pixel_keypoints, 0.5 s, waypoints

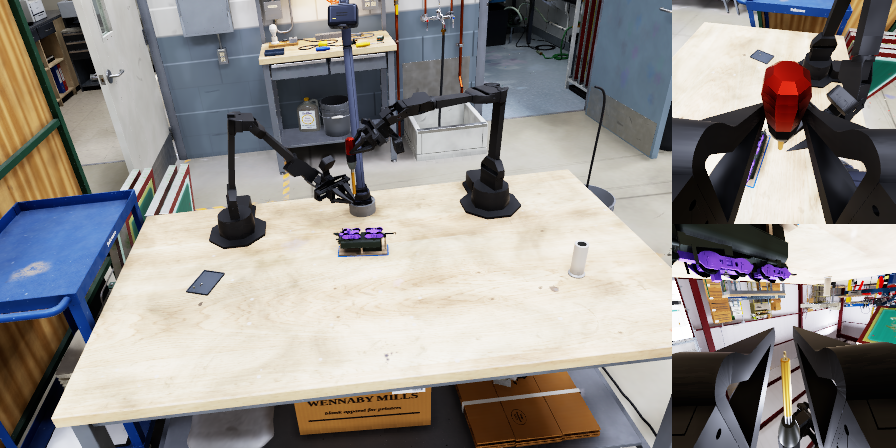R 49 -84 1776, 69 45 -57, 72 -40 56, 16. L 53 -236 1668, -76 61 22, -15 -49 86, 30. Camera 1003, -9 -85 -52

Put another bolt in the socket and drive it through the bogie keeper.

R484442497500472496508466493 L543360485511393483514401488
